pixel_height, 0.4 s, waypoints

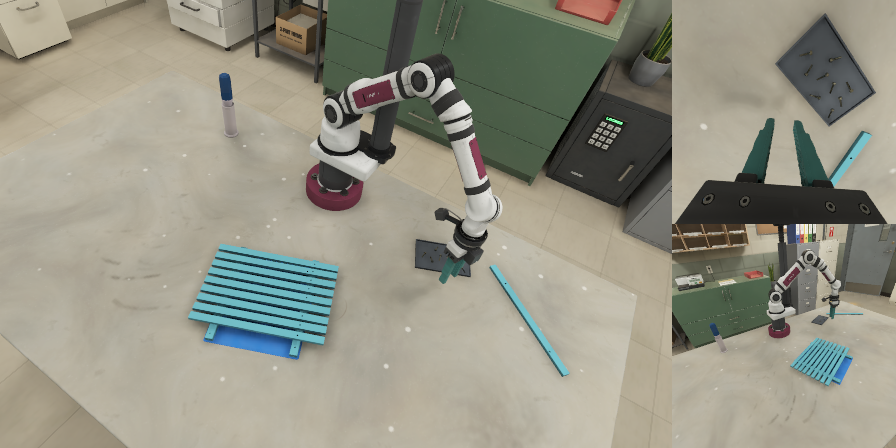R 354 845 587, 0 100 -1, 83 1 56, 28. Camera 902, 7 75 65, 100 -9 0

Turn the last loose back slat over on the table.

R500255054501532499500
